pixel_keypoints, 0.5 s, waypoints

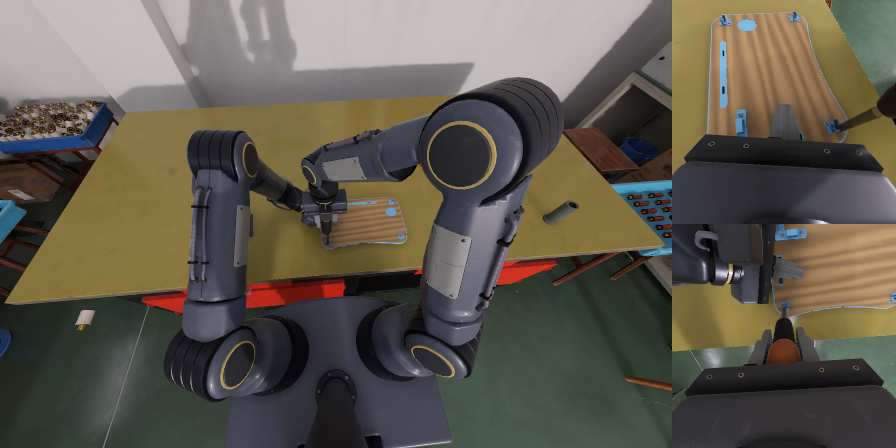R -29 -5 661, 0 53 85, 100 -8 5, 34. L -4 -8 810, 76 44 48, -17 85 -51, 0. Base. Camera 718, 0 -51 -86

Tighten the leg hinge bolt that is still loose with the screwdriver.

R487451473481492478496490478 L471473503497502500498491507 B500500500
